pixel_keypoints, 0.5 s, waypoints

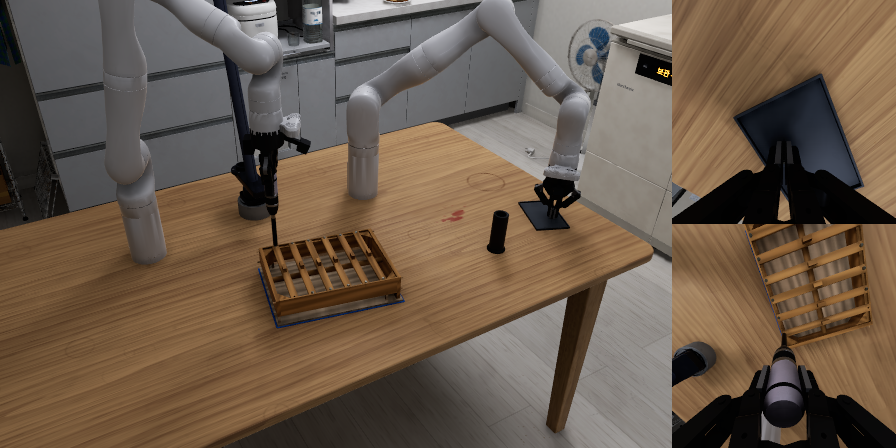R -153 -95 1435, 0 83 56, -3 56 -83, 31. L 617 -39 1742, 1 84 55, -94 -18 30, 2. Camera 955, -1 -84 -55

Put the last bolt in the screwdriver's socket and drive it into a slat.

R431370501435432498433445503 L722422500713477499718478500
